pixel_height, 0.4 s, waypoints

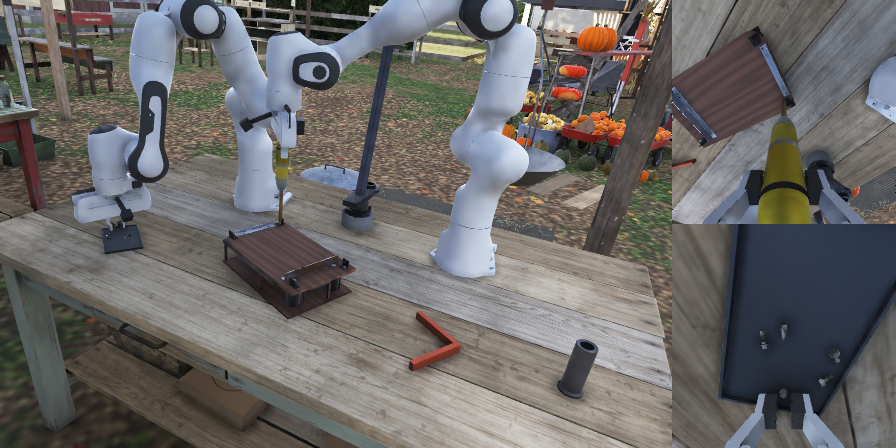R -587 627 1199, -1 100 0, -72 -1 -69, 11. L -111 355 1161, 1 100 0, -24 1 97, 34. Camera 648, 3 43 90, 100 -8 0

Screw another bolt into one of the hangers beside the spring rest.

R116225017500499500500 L281150290500499499466
